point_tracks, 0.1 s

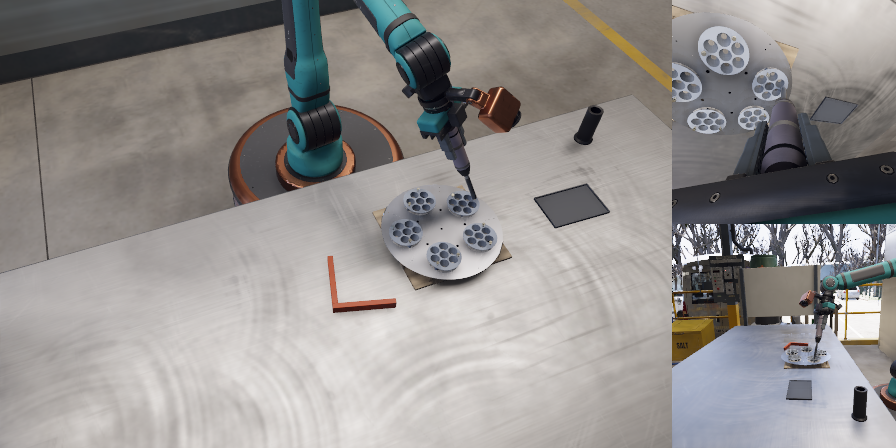R 254 -163 1224, 41 63 66, 57 -74 36, 33. Base. Camera 1046, 0 -63 -78
0: (438.1, 102.9, 1.145)
1: (448.5, 155.1, 1.214)
2: (460.7, 137.8, 1.233)
base: (0.000, 0.000, 0.000)

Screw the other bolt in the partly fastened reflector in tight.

0: (432.8, 101.2, 1.146)
1: (448.7, 148.1, 1.219)
2: (453.4, 141.4, 1.227)
